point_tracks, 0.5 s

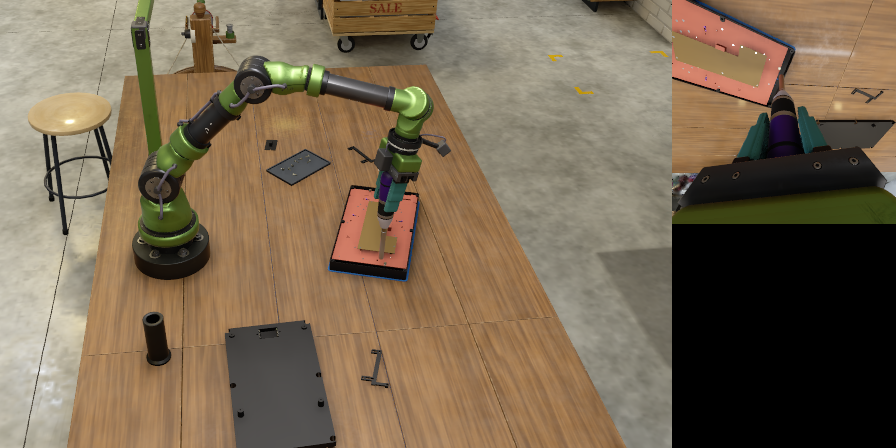R 105 -51 1609, -22 82 53, 39 57 -72, 39. Camera 1902, 3 -79 -61
0: (400.8, 148.3, 1.545)
1: (379.4, 190.9, 1.630)
2: (391.7, 206.5, 1.588)

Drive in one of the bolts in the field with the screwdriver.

0: (402.5, 152.1, 1.558)
1: (385.1, 199.2, 1.629)
2: (389.5, 204.6, 1.614)
